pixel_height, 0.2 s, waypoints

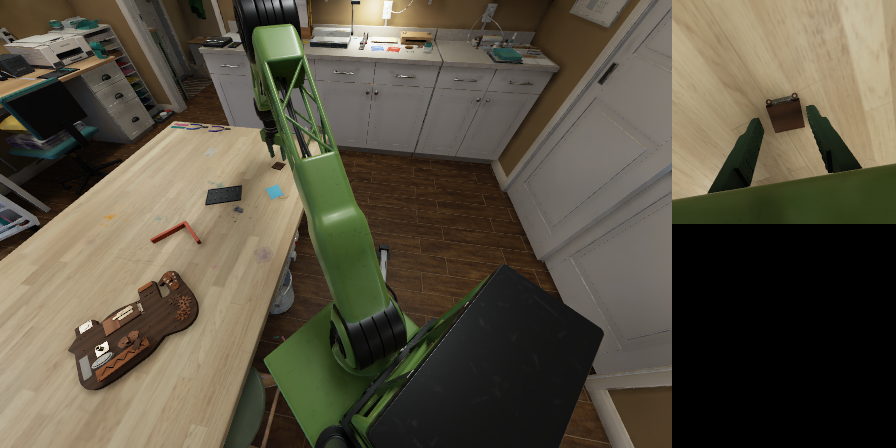R -285 668 960, 0 100 0, 92 0 -38, 56. Base. Camera 710, 0 78 63, 100 0 0

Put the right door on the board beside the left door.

R278160020500498500500
